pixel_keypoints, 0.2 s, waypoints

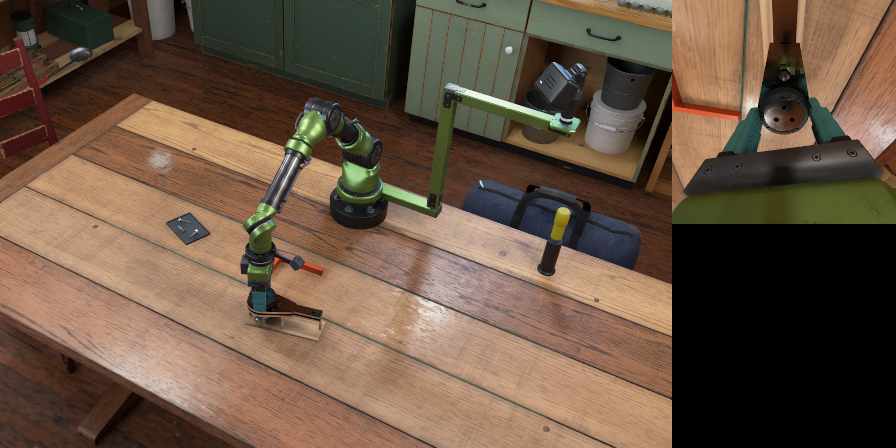R -176 169 1731, -4 75 65, -8 65 -76, 66. Camera 1348, 3 -76 -65

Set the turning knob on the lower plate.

R425552502429589500423623504
